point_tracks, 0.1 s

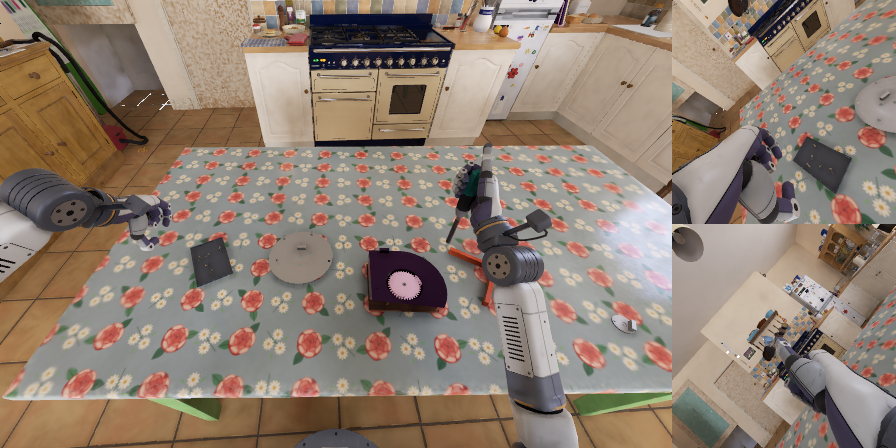R 236 -115 546, -74 -58 34, 67 -65 36, 0, tips 66 95 79, 22 44 77, 5 42 74, -11 38 71, -28 42 70. L -390 25 580, 0 69 73, -1 73 -69, 21, tips 16 -22 107, 17 -72 108, 6 -43 74, -10 -40 66, -21 -39 59. Base. Camera 1391, 0 -68 -73
0: (500.9, 199.7, 0.505)
1: (444.0, 171.3, 0.542)
2: (448.9, 165.9, 0.550)
3: (0.066, 0.095, 0.079)
4: (0.022, 0.044, 0.077)
5: (0.005, 0.042, 0.074)
6: (-0.011, 0.038, 0.071)
7: (-0.028, 0.042, 0.070)
10: (130.6, 192.7, 0.493)
11: (156.9, 241.1, 0.566)
12: (165.6, 227.3, 0.594)
13: (0.016, -0.022, 0.107)
14: (0.017, -0.072, 0.108)
15: (0.006, -0.043, 0.074)
16: (-0.010, -0.040, 0.066)
17: (-0.021, -0.039, 0.059)
base: (0.000, 0.000, 0.000)

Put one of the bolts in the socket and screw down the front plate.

0: (501.7, 199.5, 0.503)
1: (444.5, 171.2, 0.541)
2: (449.3, 165.8, 0.548)
3: (0.064, 0.096, 0.079)
4: (0.022, 0.044, 0.072)
5: (0.005, 0.044, 0.069)
6: (-0.012, 0.039, 0.067)
7: (-0.029, 0.043, 0.069)
10: (130.2, 192.7, 0.491)
11: (156.6, 241.3, 0.564)
12: (165.4, 227.3, 0.593)
base: (0.000, 0.041, -0.002)
